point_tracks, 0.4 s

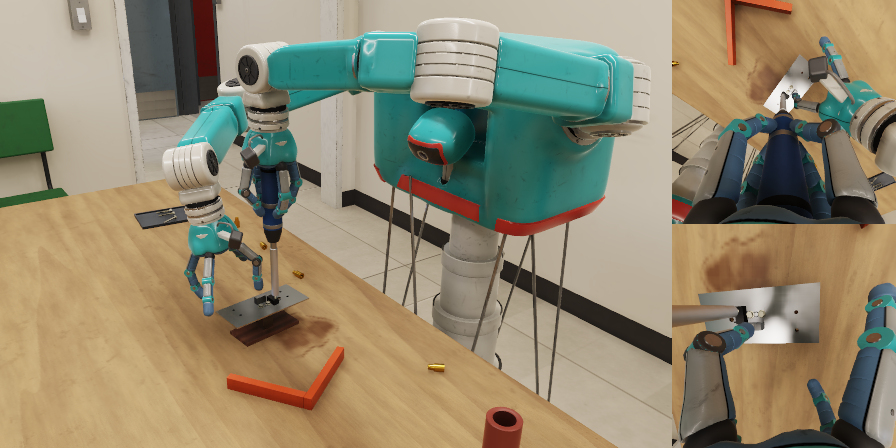R -177 107 1007, 22 91 34, -97 15 21, 86, tips 0 -49 123, 96 0 108, 0 50 123, -96 0 108. L -101 -26 943, -1 92 39, -84 20 -50, 24, tips 0 18 123, 19 0 122, 0 -19 122, -18 0 123. Base. Camera 1315, 1 -92 -38
0: (207.8, 221.2, 0.966)
1: (258.4, 282.8, 0.997)
2: (199.5, 291.1, 1.018)
3: (0.000, -0.049, 0.123)
4: (0.096, 0.000, 0.108)
5: (0.000, 0.050, 0.123)
6: (-0.096, 0.000, 0.108)
10: (268.1, 130.9, 0.896)
11: (257.9, 208.8, 0.932)
12: (282.8, 203.5, 0.954)
13: (0.000, 0.018, 0.123)
14: (0.019, 0.000, 0.122)
15: (0.000, -0.019, 0.122)
16: (-0.018, 0.000, 0.123)
base: (0.000, 0.000, 0.000)

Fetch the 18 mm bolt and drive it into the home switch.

0: (207.8, 221.1, 0.966)
1: (258.4, 282.8, 0.997)
2: (199.5, 291.1, 1.018)
5: (0.000, 0.049, 0.123)
10: (268.4, 133.6, 0.898)
11: (262.4, 210.4, 0.938)
12: (278.8, 206.8, 0.952)
13: (0.000, -0.012, 0.102)
14: (-0.021, 0.007, 0.085)
15: (-0.001, 0.017, 0.091)
16: (0.023, 0.007, 0.087)
base: (0.000, 0.000, 0.001)
